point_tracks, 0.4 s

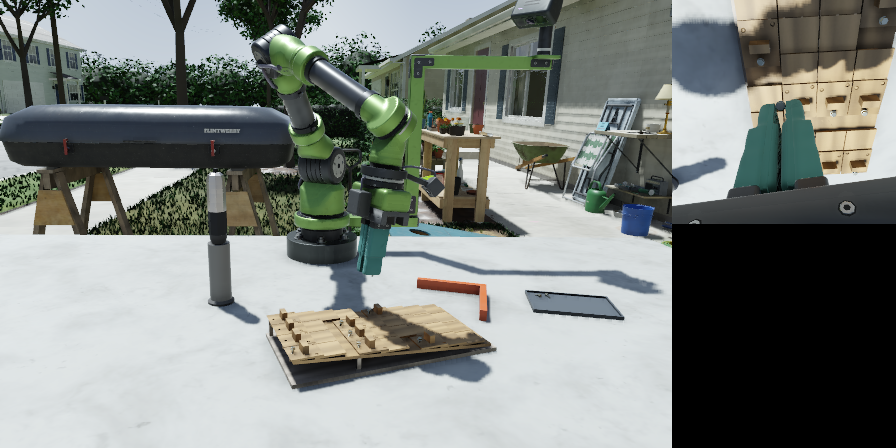R 52 64 767, -14 98 17, 47 22 -86, 6. Camera 359, 1 -97 -24
0: (380.4, 187.3, 0.746)
1: (364.0, 261.8, 0.778)
2: (373.0, 266.7, 0.756)

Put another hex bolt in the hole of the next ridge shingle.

0: (312.7, 203.6, 0.677)
1: (314.0, 282.7, 0.720)
2: (320.9, 288.8, 0.697)
